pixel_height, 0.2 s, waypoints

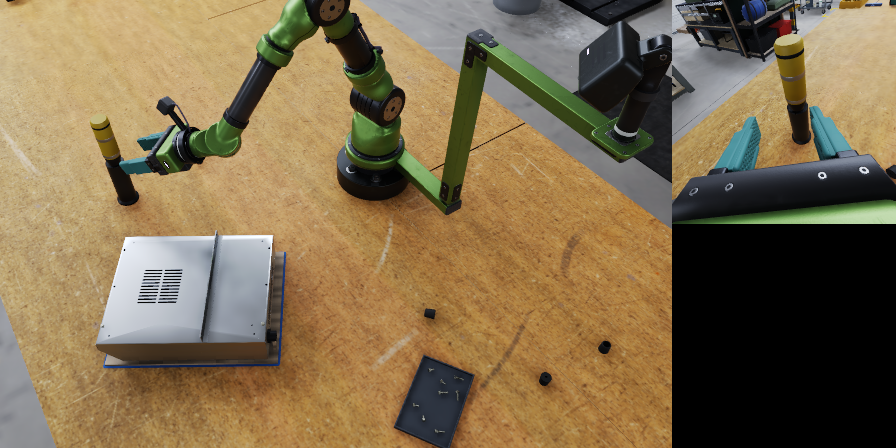R -404 829 907, -88 40 25, 27 0 96, 62. Camera 997, 0 75 66, 100 1 0

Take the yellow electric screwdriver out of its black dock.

R130149164500504499500
